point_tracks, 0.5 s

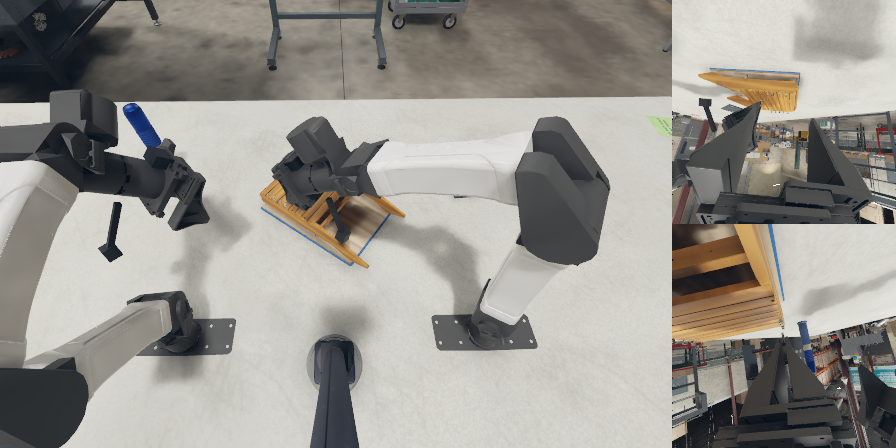R -96 -52 661, -66 0 75, -54 69 -48, 6. L -262 -30 560, 47 3 88, -67 -64 38, 70. Camera 1392, 0 -55 -84
0: (326.4, 195.5, 0.571)
1: (294.6, 195.3, 0.667)
2: (287.3, 203.1, 0.655)
10: (121.1, 200.3, 0.455)
11: (180.7, 192.0, 0.577)
12: (204.7, 222.1, 0.543)

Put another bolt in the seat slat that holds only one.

0: (326.5, 201.9, 0.586)
1: (294.3, 201.4, 0.680)
2: (288.8, 207.3, 0.671)
10: (121.1, 200.3, 0.455)
11: (180.7, 191.9, 0.577)
12: (204.6, 222.1, 0.543)
